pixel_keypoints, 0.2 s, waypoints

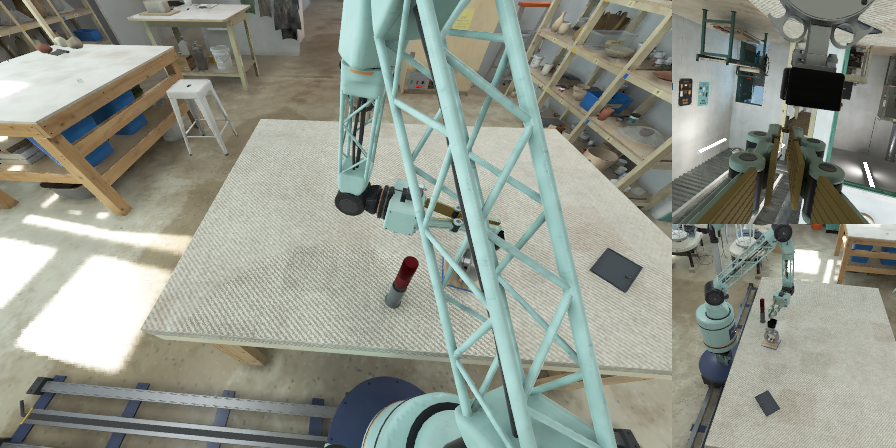R 367 6 567, 95 25 -21, 33 -73 60, 8. Base. Head 12 50. Camera 686, 0 -64 -77

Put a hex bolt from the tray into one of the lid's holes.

R598486508649510512648500504 B500500500
